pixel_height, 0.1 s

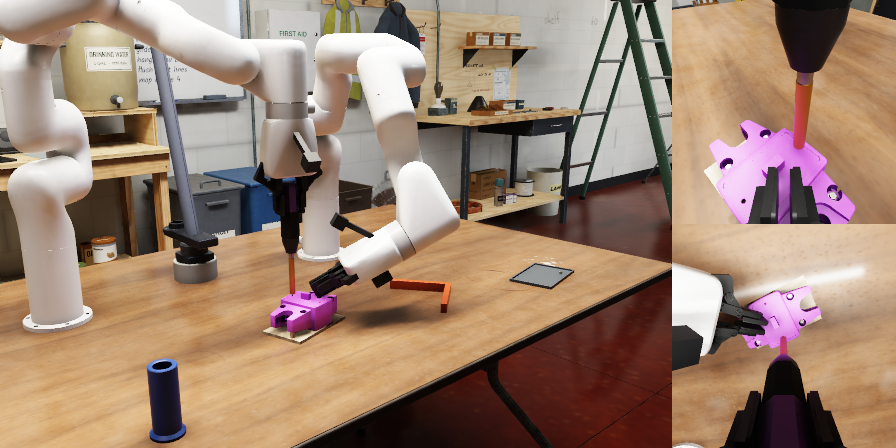R -89 233 1135, 0 100 1, -88 0 -48, 32. L -28 395 1134, -87 46 -15, -16 1 99, 8. Camera 472, 0 24 97, 100 2 0

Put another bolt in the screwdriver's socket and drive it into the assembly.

R288202234500500501468 L324286070501499499501
